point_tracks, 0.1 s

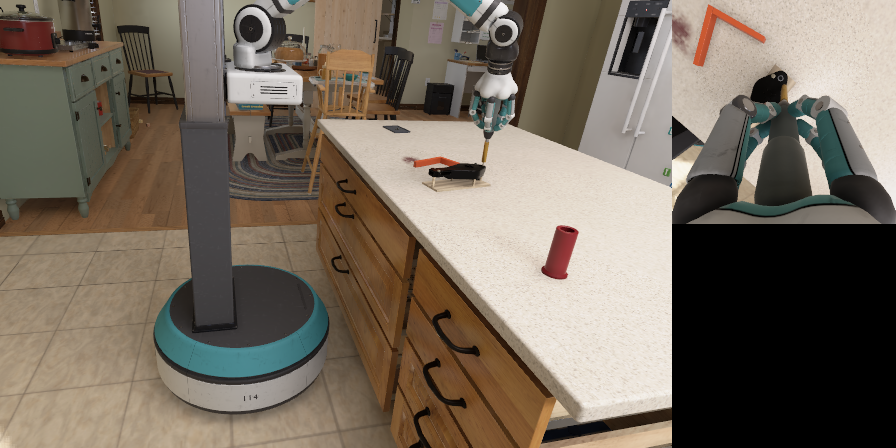R 427 -277 1241, 6 78 63, 18 61 -77, 23, tips 0 -20 146, 20 -6 145, 12 16 146, -11 16 145, -18 -6 145. Base. Camera 1184, 6 -91 -41
0: (496.1, 81.0, 1.165)
1: (485.4, 119.8, 1.258)
2: (492.4, 126.7, 1.224)
3: (0.000, -0.020, 0.146)
4: (0.020, -0.006, 0.145)
5: (0.012, 0.016, 0.146)
6: (-0.011, 0.016, 0.145)
7: (-0.018, -0.006, 0.145)
base: (0.000, 0.000, 0.000)

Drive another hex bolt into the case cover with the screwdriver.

0: (496.2, 81.7, 1.166)
1: (486.5, 121.6, 1.252)
2: (491.1, 126.1, 1.230)
3: (0.003, 0.007, 0.127)
4: (-0.019, 0.010, 0.108)
5: (-0.010, -0.020, 0.112)
6: (0.013, -0.016, 0.111)
7: (0.015, 0.004, 0.120)
